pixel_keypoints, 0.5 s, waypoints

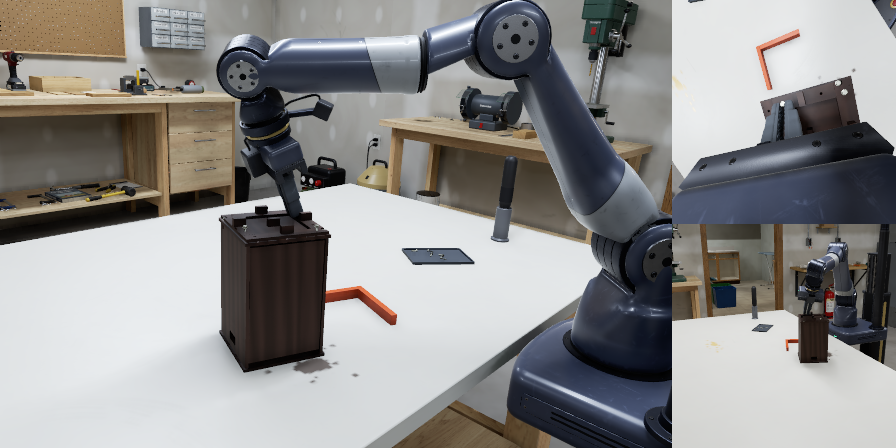R -66 -27 846, 23 80 55, 45 41 -79, 6. Base. Camera 436, 6 -96 -29

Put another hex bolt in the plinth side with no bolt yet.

R434368499451464506462480492 B500500500
